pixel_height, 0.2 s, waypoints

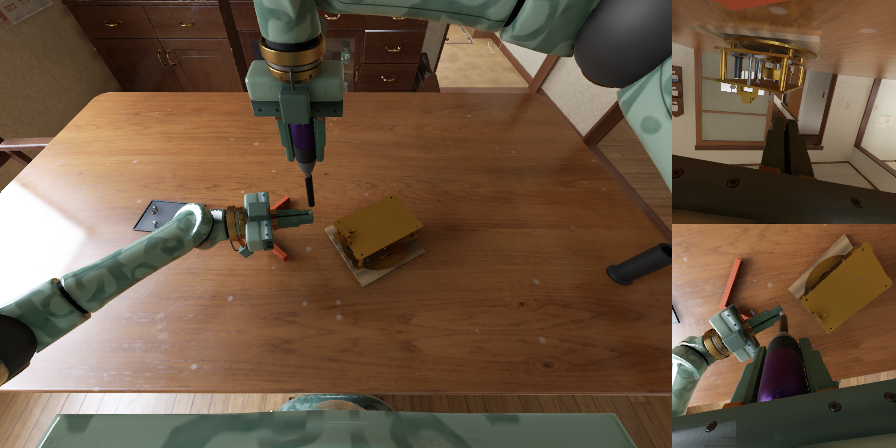R -47 264 320, 0 100 0, 100 0 -1, 34. L -60 436 323, 97 13 22, -21 -8 98, 3. Base. Head 0 55. Camera 535, 0 82 57, 100 0 0

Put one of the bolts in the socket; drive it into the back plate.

R304150272500500500466 L309216101493499496498 B500500500
